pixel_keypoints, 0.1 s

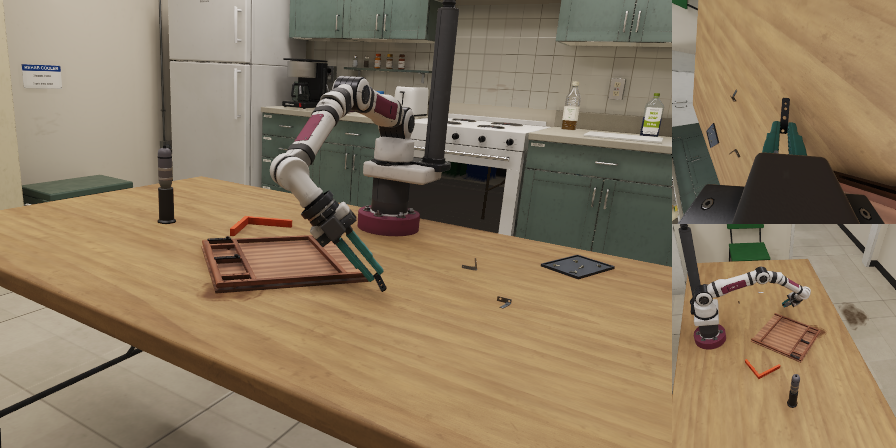R 70 90 1043, 64 76 14, -77 62 16, 11. Camera 406, 5 -96 -26

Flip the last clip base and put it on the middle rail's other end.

R494498502542559496533571502
